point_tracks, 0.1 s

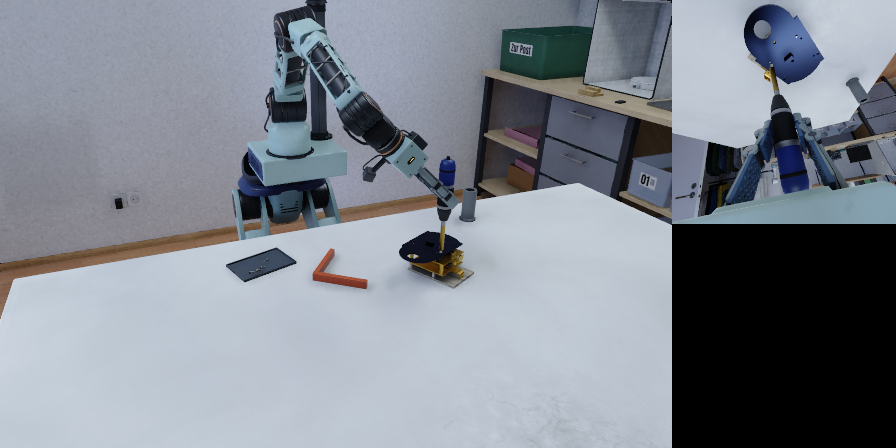R 242 -63 1182, 69 55 47, -28 -40 87, 34. Base. Camera 663, -1 -90 -43
0: (410.4, 162.2, 1.126)
1: (449.8, 199.1, 1.159)
2: (438.5, 190.5, 1.206)
base: (0.000, 0.000, 0.000)

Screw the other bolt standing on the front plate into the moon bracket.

0: (411.0, 162.1, 1.122)
1: (448.5, 198.1, 1.163)
2: (440.0, 191.4, 1.198)
